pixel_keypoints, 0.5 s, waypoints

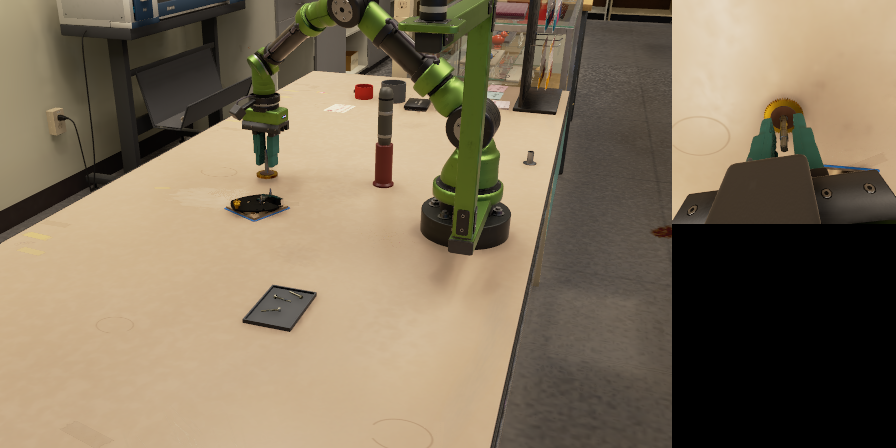R -158 -147 1620, 0 91 41, 90 18 -40, 22. Camera 576, 0 -91 -41

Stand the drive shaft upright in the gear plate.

R427327499426402498435404502
